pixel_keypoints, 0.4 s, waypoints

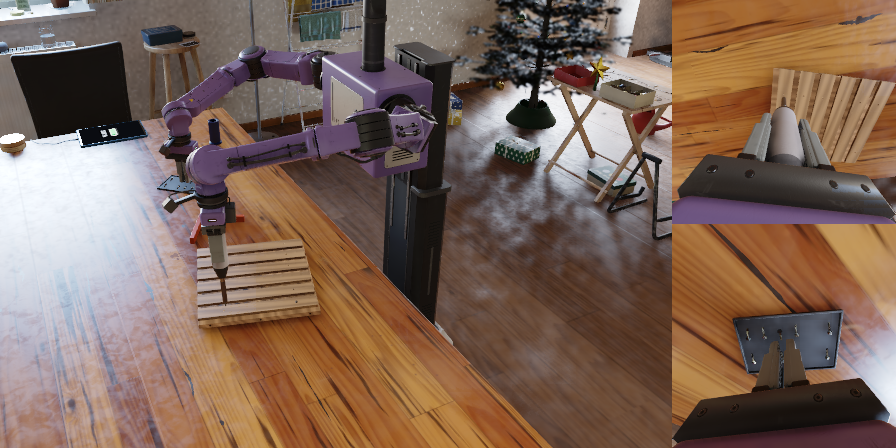R -480 -148 2088, 0 86 52, -98 -9 15, 9. L -259 59 1438, 0 85 52, -12 -52 85, 37. Base. Camera 987, 0 -86 -52

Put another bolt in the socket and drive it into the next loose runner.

R345378500356431500344429501 L377466500383528497382547503 B500500500
